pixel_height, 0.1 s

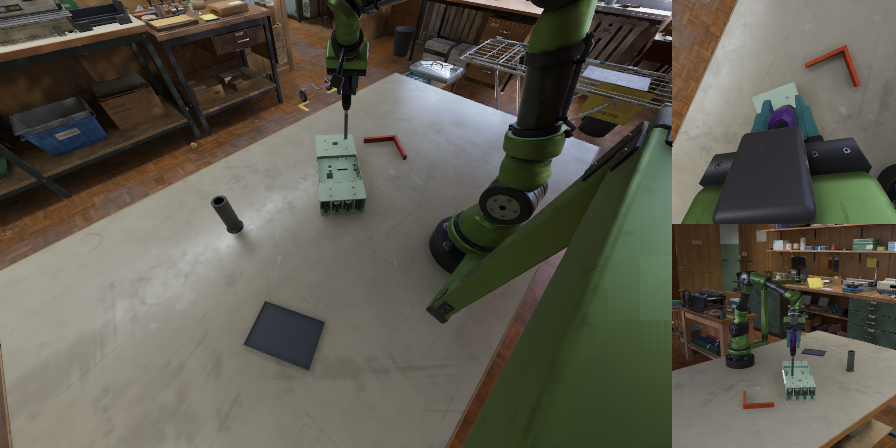R 30 288 672, 4 87 50, 100 0 -9, 32. Camera 536, 0 81 58, 100 0 0

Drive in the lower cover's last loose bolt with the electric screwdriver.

R347088253500500501468
